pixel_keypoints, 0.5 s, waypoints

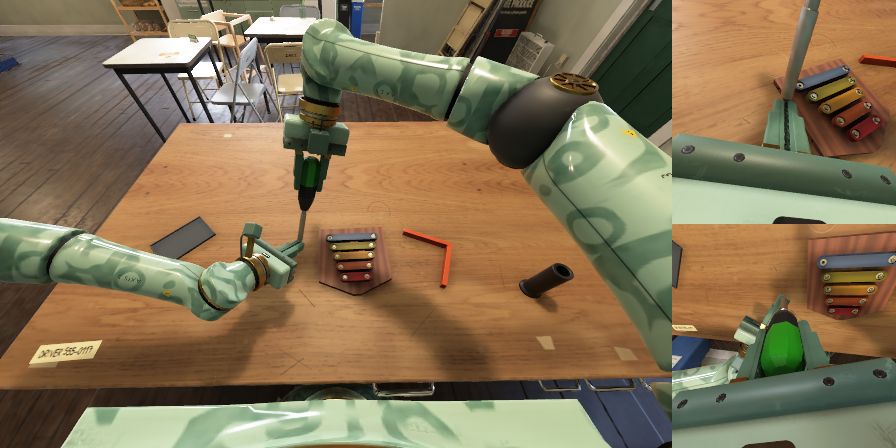R -57 -82 457, -21 80 57, 95 4 30, 34. L -93 54 542, 49 -27 83, 83 45 -34, 3. Base. Camera 542, 0 -60 -80

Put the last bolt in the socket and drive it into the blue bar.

R480357516466446525475447503 L423563498463534501458529496
